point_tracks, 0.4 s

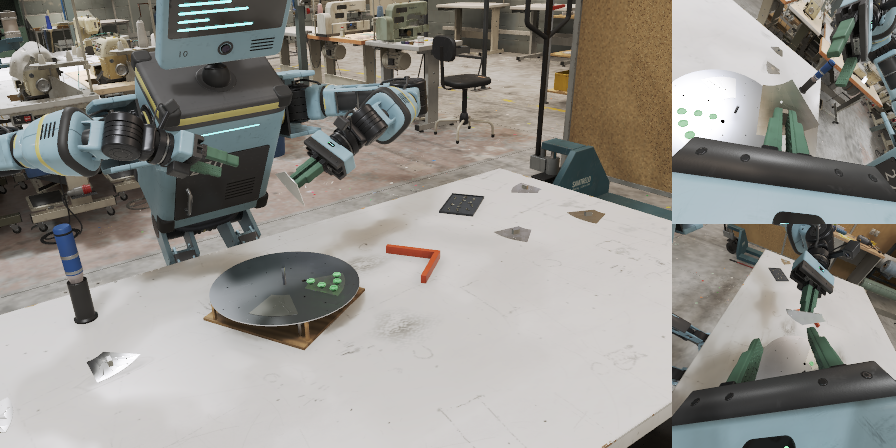R -229 -118 1221, 78 20 59, 63 -22 -75, 63. L -85 -90 1264, -74 62 -28, -65 -55 52, 7. Base. Camera 645, -6 -92 -39
0: (167.2, 148.9, 1.150)
1: (213.2, 170.8, 1.252)
2: (232.9, 159.0, 1.191)
10: (336.7, 147.2, 1.297)
11: (291.0, 176.9, 1.270)
12: (298.8, 183.4, 1.257)
base: (0.000, 0.000, 0.000)

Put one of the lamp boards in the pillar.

0: (131.3, 127.6, 1.156)
1: (165.8, 168.9, 1.250)
2: (182.8, 169.0, 1.201)
10: (314.2, 153.2, 1.273)
11: (287.3, 202.7, 1.284)
12: (294.4, 206.2, 1.275)
